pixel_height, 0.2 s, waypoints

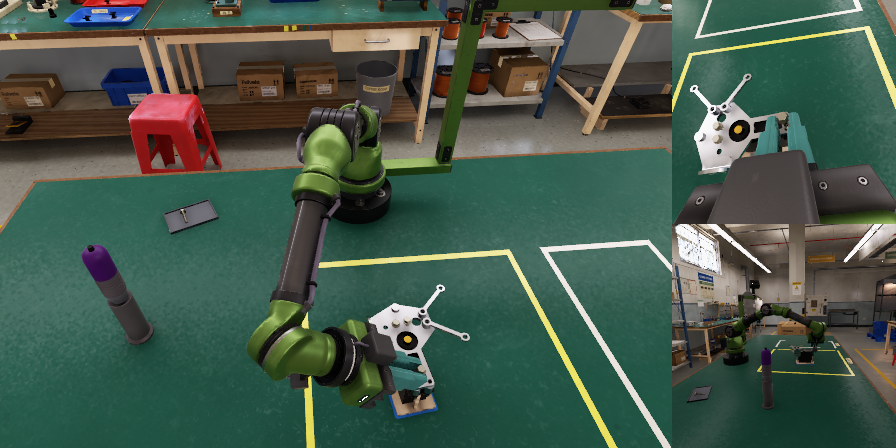R 107 553 283, 77 61 17, 20 2 -98, 14. Camera 683, 0 68 73, 100 0 0

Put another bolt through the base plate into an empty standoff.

R410372129500500500486
